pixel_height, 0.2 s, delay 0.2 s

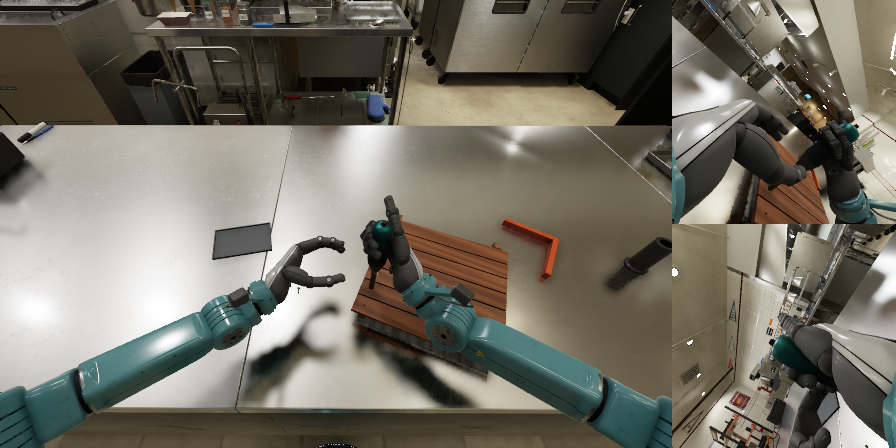R 28 365 311, -91 -41 8, 9 0 100, 0, tips 66 96 78, 20 29 79, 5 25 65. L 3 446 306, 100 -7 0, 0 0 -100, 56, tips 16 -11 124, 21 -83 125, 4 -82 125. Base. Head 0 48. Camera 592, 0 74 67, 100 0 0

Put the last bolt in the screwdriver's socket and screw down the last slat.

R352229230500503499500t498500502i501500490m501504495 L334261144500500500501t500500500i500500500m500500500 B500500500
